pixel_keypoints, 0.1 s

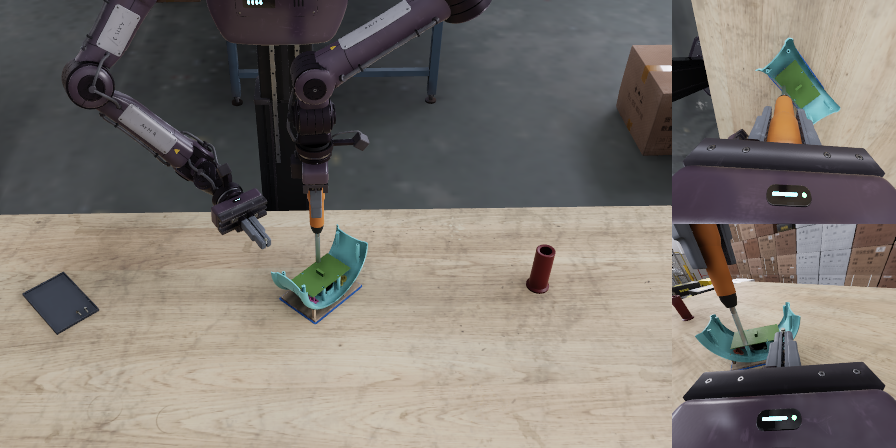R -149 35 1575, 58 65 -49, -81 39 -44, 2. L -39 -38 1504, 1 75 67, 3 66 -75, 35. Base. Camera 1176, 0 -75 -66

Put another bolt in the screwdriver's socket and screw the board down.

R397469500431522499424526501 L478385493480465502479455485 B500500500
